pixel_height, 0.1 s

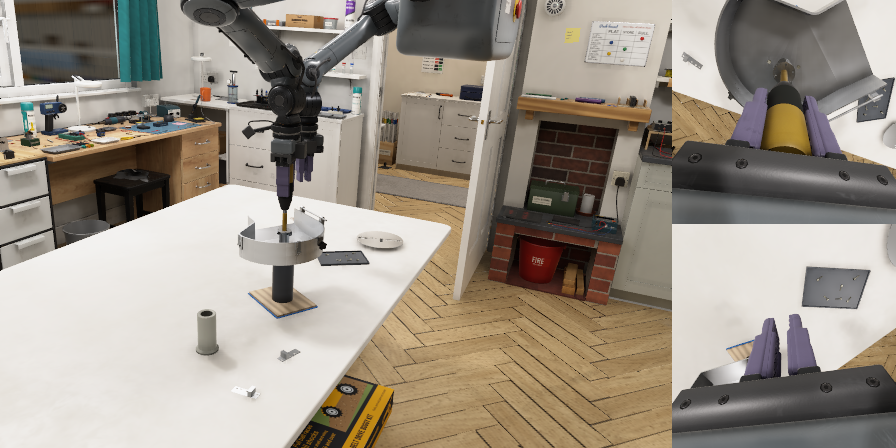R -69 400 1537, 0 100 0, 90 0 44, 13. L -98 358 1252, 1 100 0, 16 0 99, 36. Base. Camera 652, 2 33 94, 100 -6 0

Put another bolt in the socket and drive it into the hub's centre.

R303176252 L284190290500500501491 B500500500
